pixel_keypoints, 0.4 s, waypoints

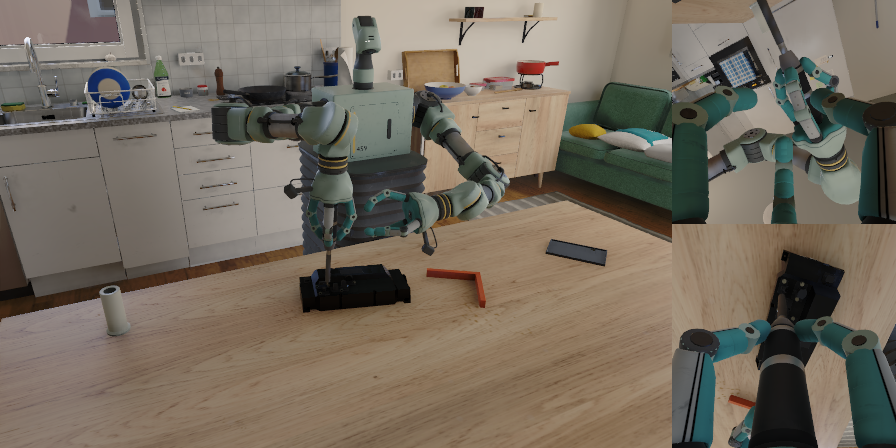R -14 25 1023, -4 90 44, 8 -44 90, 23, tips 0 -21 145, 17 9 145, -17 8 145. L 84 -2 1062, -94 22 -25, 33 48 -81, 53, tips 0 34 147, 30 -17 147, -30 -17 146. Base. Camera 625, -1 -91 -41

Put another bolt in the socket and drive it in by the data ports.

R495437500493519507494510494t502523487i475481481m520486486 L580482492539508485525486493t500500500i501500500m499500500 B500500500
